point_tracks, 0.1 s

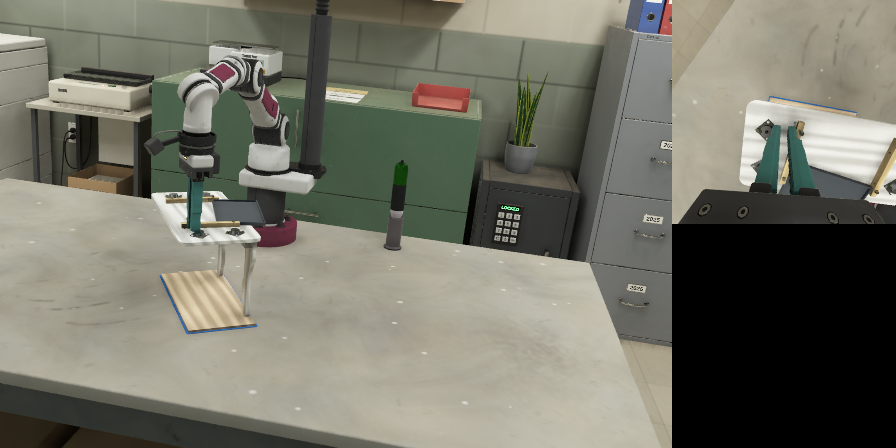R -267 -2 1380, -10 94 32, -47 -33 82, 10. Camera 669, 9 -94 -32
0: (195.0, 160.0, 1.341)
1: (195.2, 224.7, 1.368)
2: (190.3, 219.5, 1.392)

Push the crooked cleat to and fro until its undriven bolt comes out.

0: (195.0, 160.0, 1.341)
1: (196.8, 226.2, 1.361)
2: (188.8, 218.0, 1.399)
